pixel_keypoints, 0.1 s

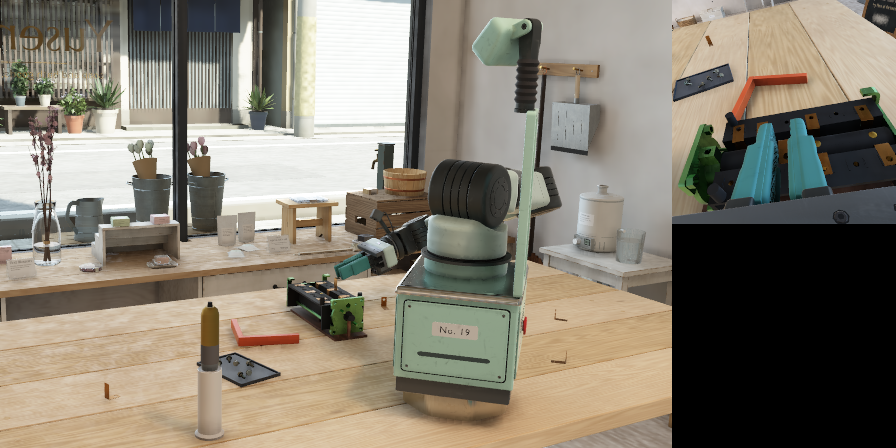R 15 110 2010, -85 39 -35, -44 -19 88, 13. Camera 623, 3 -98 -20

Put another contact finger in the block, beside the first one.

R547540500508573501502569498
